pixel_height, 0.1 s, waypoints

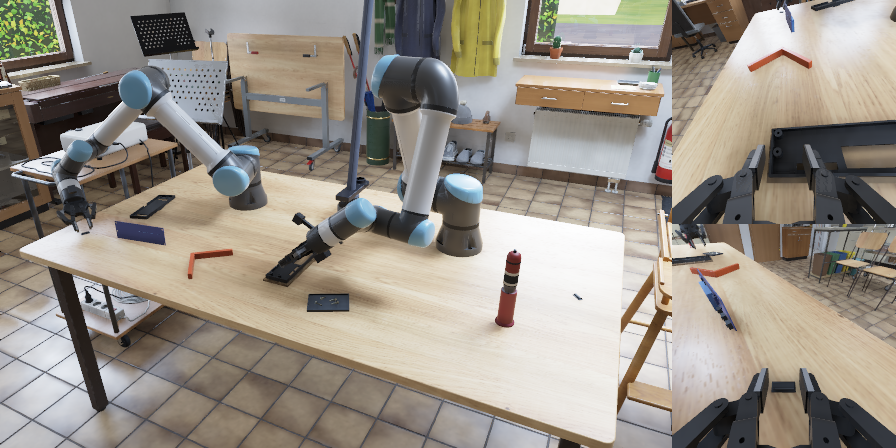R -912 788 1650, 48 50 -72, -83 0 -55, 34. L -148 745 1305, -74 63 24, 43 17 89, 42. Camera 819, -1 44 90, 100 2 0

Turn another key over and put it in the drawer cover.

R082225025500500500500 L289258074500500500500
